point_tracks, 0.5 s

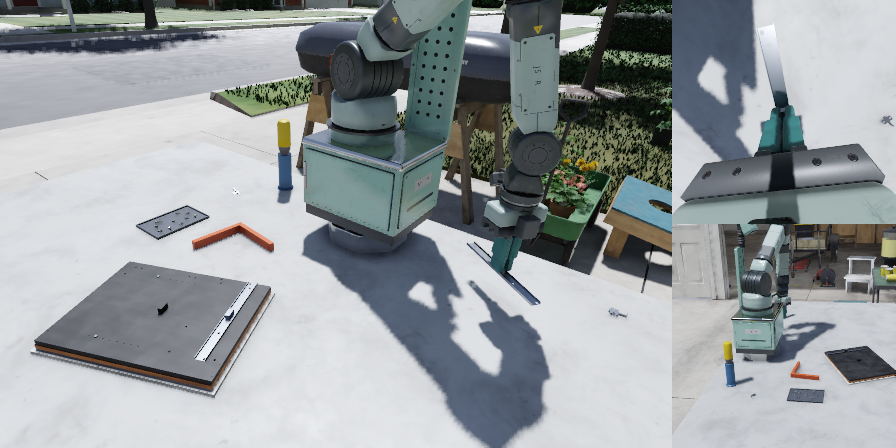R 310 72 794, -4 87 49, 96 -10 27, 7. Camera 527, 3 -88 -48
0: (516.6, 204.2, 0.735)
1: (494.6, 262.4, 0.790)
2: (506.7, 260.6, 0.797)

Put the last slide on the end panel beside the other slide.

0: (471.4, 218.5, 0.668)
1: (452.5, 280.3, 0.725)
2: (463.4, 279.4, 0.729)
